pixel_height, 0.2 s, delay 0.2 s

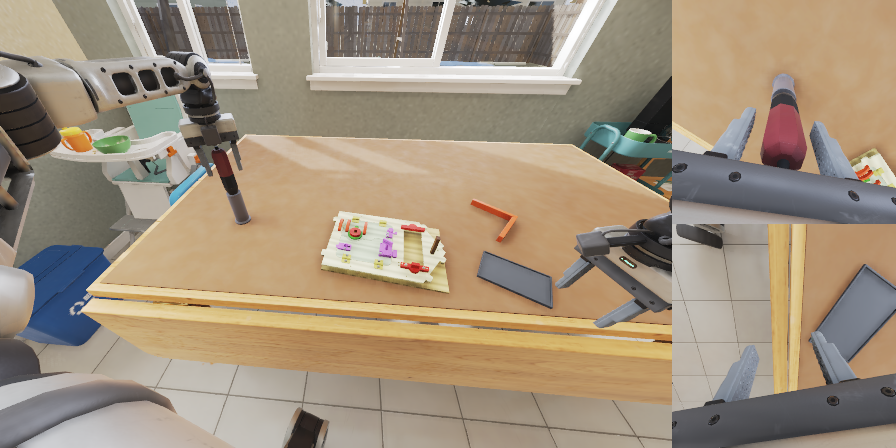R 417 346 194, 0 100 0, -15 0 99, 60. L -289 280 529, 0 100 1, 91 0 42, 62. Base. Head 20 42. Camera 460, 0 67 74, 100 0 0

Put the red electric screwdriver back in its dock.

R583299113 L219155211500500500500 B500500500
